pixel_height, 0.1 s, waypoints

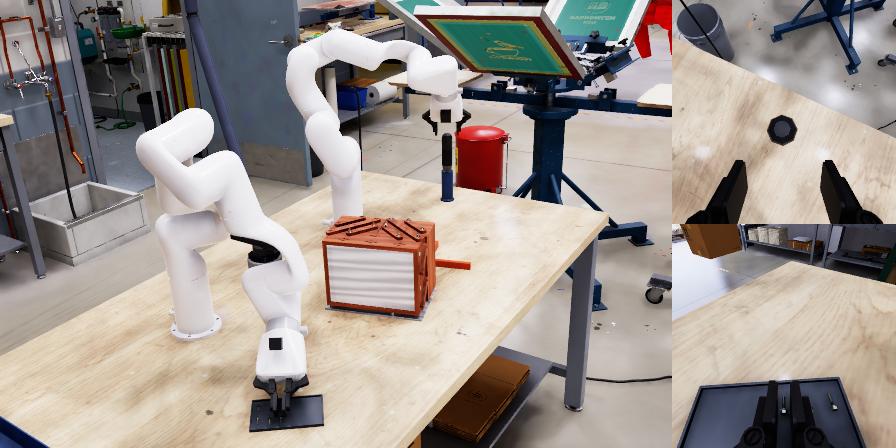R -170 873 1163, -2 47 -88, -100 0 2, 10. L 322 637 2252, 9 87 49, 98 0 -18, 62. Camera 907, -3 39 92, 100 7 0

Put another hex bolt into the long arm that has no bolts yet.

R280404028 L446127270500500500500
